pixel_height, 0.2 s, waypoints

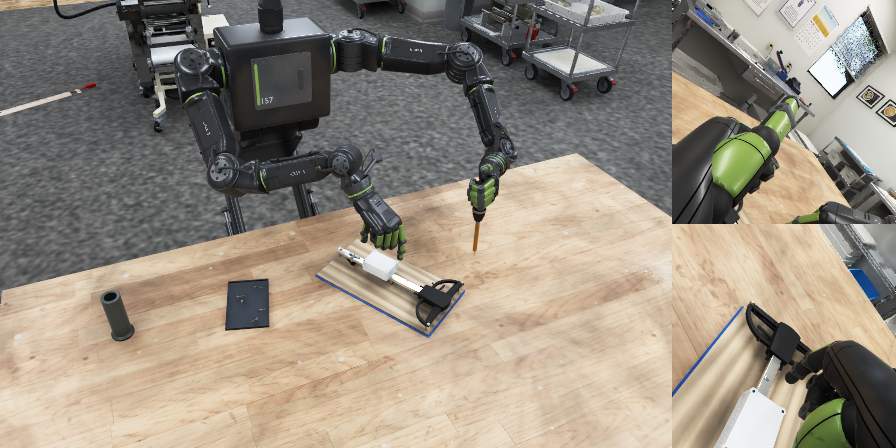R 114 804 937, -2 100 -3, 80 0 -61, 57, tips 15 -3 124, 15 96 125, 6 44 74, -10 40 66, -21 39 60. L 283 685 1007, -93 7 -37, -36 13 92, 0, tips 65 -96 80, 23 -55 81, 5 -56 84, -12 -52 79, -29 -48 71. Base. Camera 907, 0 62 79, 100 -1 0

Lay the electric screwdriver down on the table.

R381246102500500500501t500500500i500500500m500500500r500500500l500500500 L456187220500500501500t499500500i500497506m500497507r500496507l499497497 B500500500
